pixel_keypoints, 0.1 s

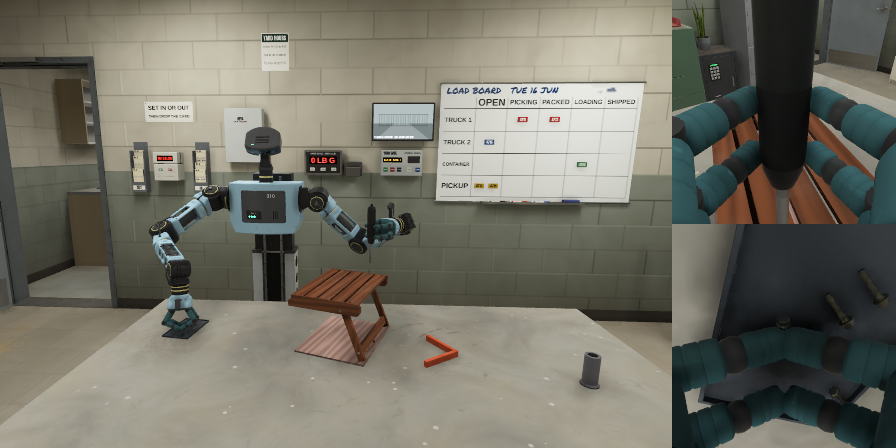R -546 378 1404, 2 100 2, 98 -3 18, 0, tips 19 -5 109, 19 5 109, -19 6 109, -19 -6 109. L 128 26 1412, -67 14 -73, -75 -12 65, 21, tips 19 19 130, 19 -18 130, -19 -19 130, -19 19 130. Base. Camera 625, 0 -98 -18

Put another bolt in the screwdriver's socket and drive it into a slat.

R343608503342657503348657503t500500499i500499499m500497498r500503498 L554502500532508497538510503t500477489i501535480m501536480r501464478 B500500500
